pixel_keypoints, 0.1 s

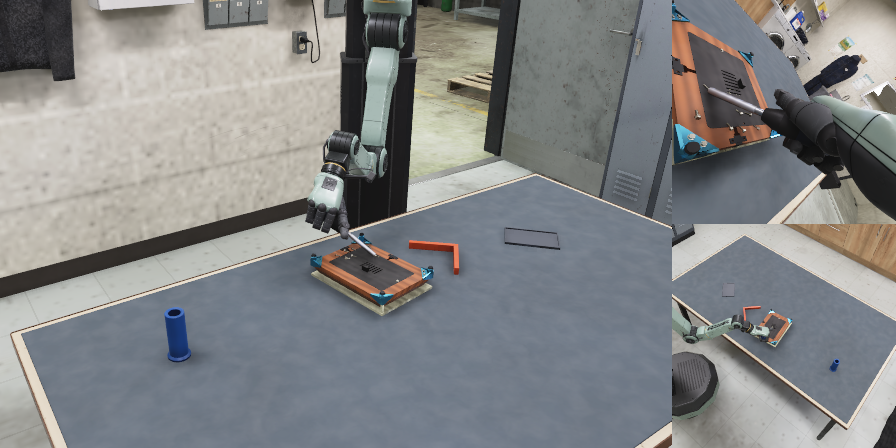R -44 37 1653, -30 91 28, -12 25 -96, 0, tips 80 115 94, 28 39 90, 7 36 73, -15 35 65. Base. Camera 836, 1 -90 -44

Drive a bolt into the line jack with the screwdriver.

R496455500483517500482521500t499500501i500502492m500505496r499504496 B500500500
